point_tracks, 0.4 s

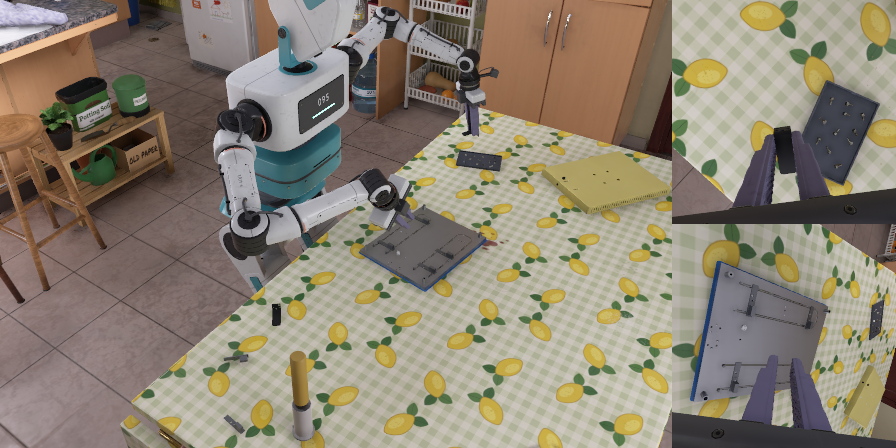R 187 -10 1663, 38 30 87, 45 -88 11, 17. L 477 -327 2183, 20 77 61, 27 55 -79, 21. Base. Camera 1153, -2 -79 -61
0: (391.9, 204.4, 1.559)
1: (402.6, 225.4, 1.661)
2: (408.8, 213.2, 1.665)
10: (470.0, 98.1, 2.110)
11: (474.9, 131.4, 2.167)
12: (469.7, 126.3, 2.199)
base: (0.000, 0.000, 0.000)

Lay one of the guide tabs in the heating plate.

0: (386.9, 208.2, 1.573)
1: (399.5, 224.6, 1.679)
2: (405.0, 212.1, 1.680)
10: (465.8, 107.6, 2.049)
11: (466.5, 142.4, 2.103)
12: (464.6, 140.0, 2.120)
